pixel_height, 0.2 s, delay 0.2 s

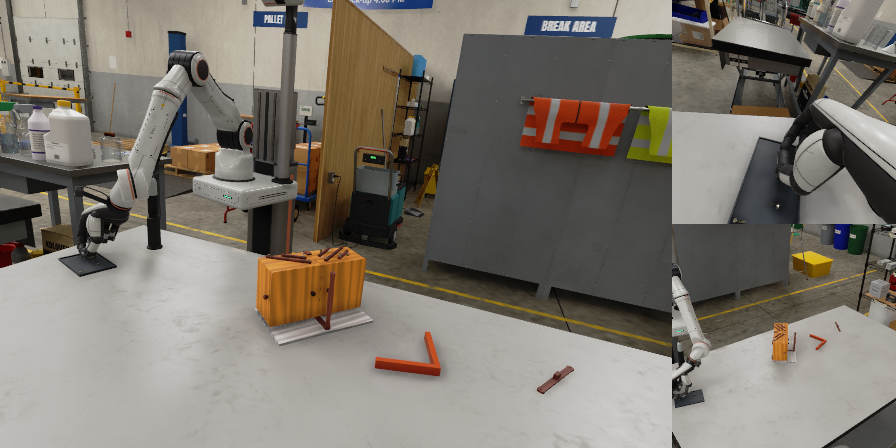R -704 492 1051, -24 94 -24, -69 0 72, 0, tips 25 57 154, 27 76 156, 9 62 98, -14 58 87, -30 57 79. Base. Camera 503, 3 30 95, 100 -10 0

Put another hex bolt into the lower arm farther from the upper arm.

R090251015506511490500t500495500i499505500m500498507r500498506l500500505 B500500500
